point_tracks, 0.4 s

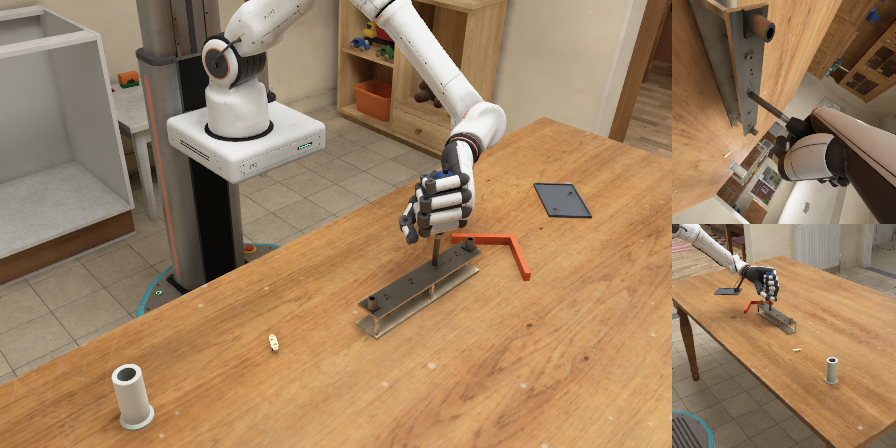R 98 -4 1020, -91 34 -24, 41 64 -65, 0, tips 49 92 145, 29 60 90, 8 56 92, -14 51 85, -31 49 80. Base. Camera 717, 1 -84 -55
0: (453.1, 197.0, 1.049)
1: (389.7, 216.9, 1.027)
2: (395.3, 224.3, 1.014)
3: (0.049, 0.092, 0.145)
4: (0.029, 0.060, 0.090)
5: (0.008, 0.056, 0.092)
6: (-0.014, 0.051, 0.085)
7: (-0.031, 0.049, 0.080)
base: (0.000, 0.000, 0.000)

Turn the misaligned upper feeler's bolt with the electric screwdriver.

0: (448.7, 195.2, 1.055)
1: (396.7, 225.5, 1.006)
2: (405.4, 232.2, 0.996)
3: (0.049, 0.093, 0.145)
4: (0.030, 0.065, 0.084)
5: (0.007, 0.065, 0.086)
6: (-0.015, 0.060, 0.079)
7: (-0.031, 0.056, 0.073)
